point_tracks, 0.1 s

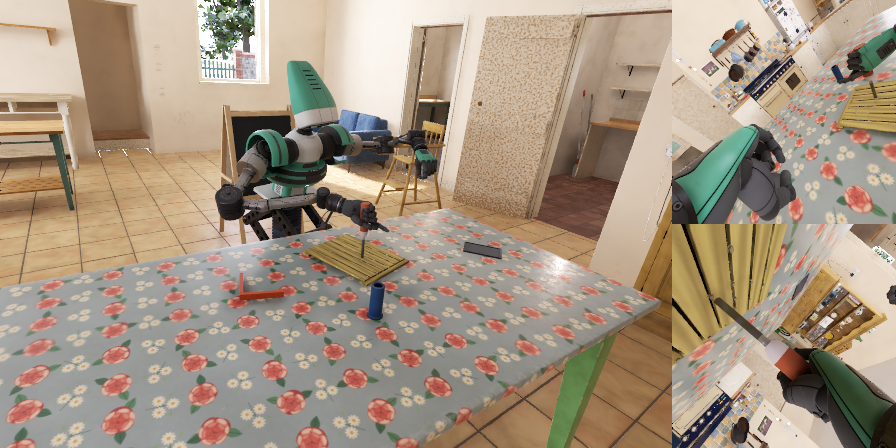R 127 7 1286, 45 44 -78, 86 3 52, 0, tips 33 78 95, 29 110 121, 6 34 71, -9 29 67, -21 28 66. L 362 -182 1588, 0 99 13, -22 -13 97, 3, tips 18 -34 107, 18 -60 108, 6 -43 74, -10 -40 66, -21 -39 59. Base. Camera 1424, 6 -92 -38
0: (355.0, 210.6, 1.380)
1: (370.0, 225.0, 1.281)
2: (374.8, 225.2, 1.292)
3: (0.033, 0.078, 0.095)
4: (0.029, 0.110, 0.121)
5: (0.006, 0.034, 0.071)
6: (-0.009, 0.029, 0.067)
7: (-0.021, 0.028, 0.066)
10: (422.2, 150.5, 1.572)
11: (420.2, 179.6, 1.599)
12: (422.6, 179.7, 1.577)
13: (0.018, -0.034, 0.107)
14: (0.018, -0.060, 0.108)
15: (0.006, -0.043, 0.074)
16: (-0.010, -0.040, 0.066)
17: (-0.021, -0.039, 0.059)
base: (0.000, 0.000, 0.000)

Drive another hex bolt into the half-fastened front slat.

0: (354.6, 212.0, 1.380)
1: (369.6, 226.6, 1.282)
2: (374.3, 226.8, 1.292)
3: (0.033, 0.081, 0.093)
4: (0.028, 0.110, 0.122)
5: (0.005, 0.044, 0.054)
6: (-0.010, 0.042, 0.052)
7: (-0.023, 0.040, 0.046)
10: (422.2, 150.5, 1.572)
11: (420.2, 179.5, 1.599)
12: (422.6, 179.6, 1.577)
14: (0.018, -0.060, 0.107)
15: (0.006, -0.044, 0.074)
